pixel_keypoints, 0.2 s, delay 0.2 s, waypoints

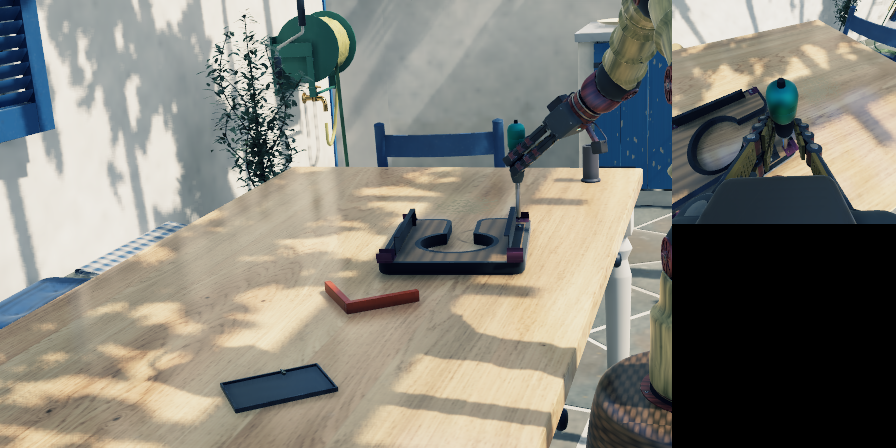R 376 -128 2017, -52 50 69, 68 -24 69, 30. Base. Camera 591, -8 -96 -26

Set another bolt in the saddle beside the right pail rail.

R722354501680406506685404496 B500500500
